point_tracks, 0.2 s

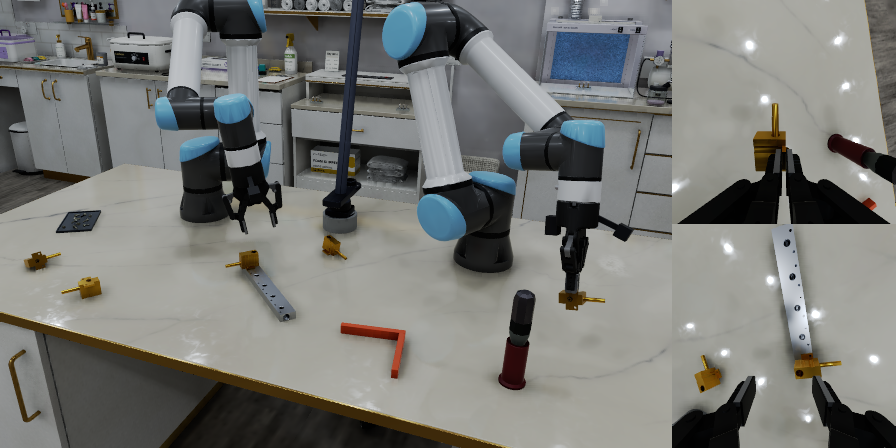R -182 -4 1362, 16 90 40, -95 25 -18, 61. L 451 106 1101, -2 99 12, -57 8 -82, 4. Camera 674, 1 -92 -39
0: (246.4, 173.4, 1.313)
1: (274.2, 216.9, 1.369)
2: (240.8, 225.4, 1.354)
10: (576.1, 215.8, 1.087)
11: (570.1, 279.4, 1.092)
12: (573.0, 277.4, 1.111)

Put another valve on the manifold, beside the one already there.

0: (246.5, 172.0, 1.309)
1: (275.8, 215.2, 1.362)
2: (243.4, 224.0, 1.352)
10: (565.4, 212.3, 1.086)
11: (560.4, 275.8, 1.092)
12: (564.8, 274.2, 1.107)
